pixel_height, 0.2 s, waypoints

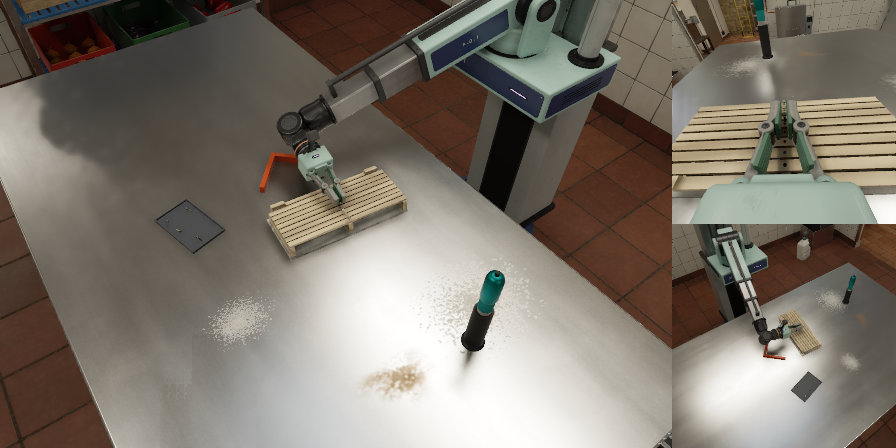R 2 916 893, 48 16 -86, -87 4 -48, 6. Base. Camera 987, 0 75 66, 100 0 0

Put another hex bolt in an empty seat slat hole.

R337197066501500498494
